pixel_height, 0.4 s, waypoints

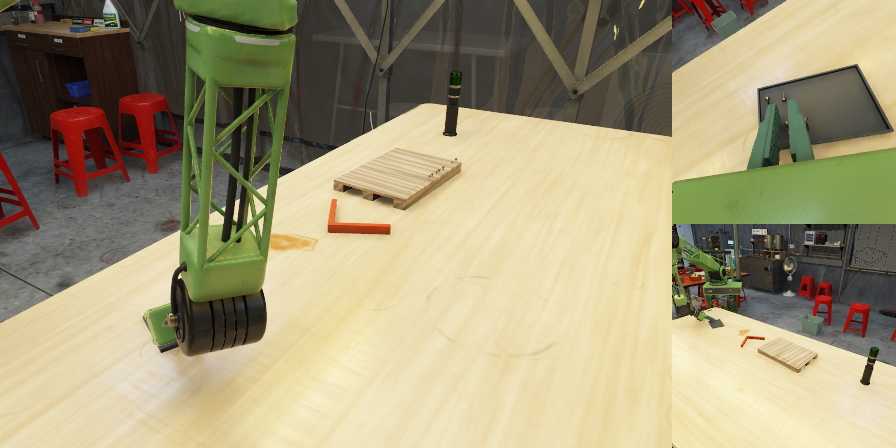R -245 485 635, -47 55 69, 83 0 56, 12. Base. Camera 506, 0 45 89, 100 0 0

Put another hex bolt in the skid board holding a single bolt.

R169309015500498500500 B500500500
